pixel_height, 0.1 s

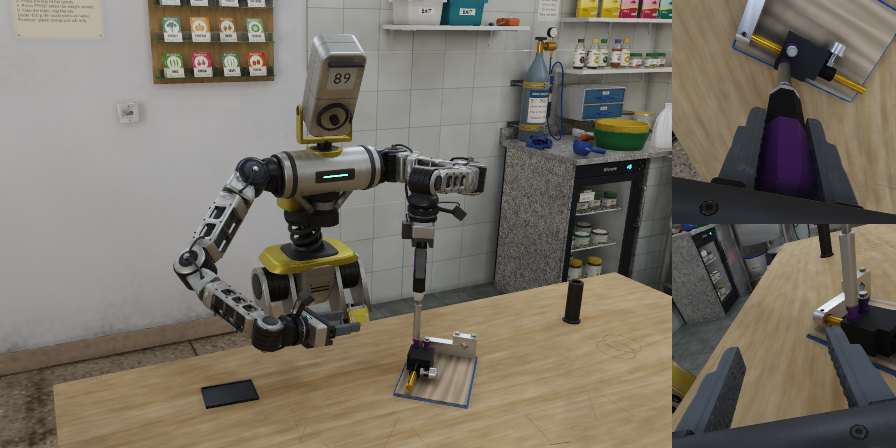R 31 659 1350, 81 13 57, 58 1 -82, 60. L 197 536 1365, 0 100 0, -9 0 -100, 28. Base. Camera 779, 0 30 95, 100 -1 0

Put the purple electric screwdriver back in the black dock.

R345320120 L422260265500500499473 B500500500
